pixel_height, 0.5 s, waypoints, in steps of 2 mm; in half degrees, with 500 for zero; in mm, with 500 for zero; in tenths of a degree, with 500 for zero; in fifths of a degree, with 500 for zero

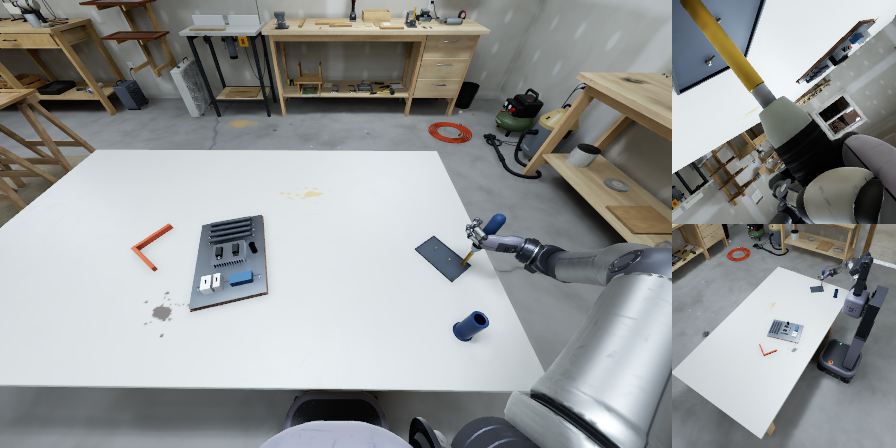R 399 500 422, -12 9 99, -98 15 -13, 0, tips 14 55 98, 18 60 105, 4 32 102, -10 44 101. Base. Head 0 50. Camera 1405, 0 76 65, 100 0 0

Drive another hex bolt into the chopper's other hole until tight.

R477223455501500500500t501511493i499494499m500498499r500500500 B500500500
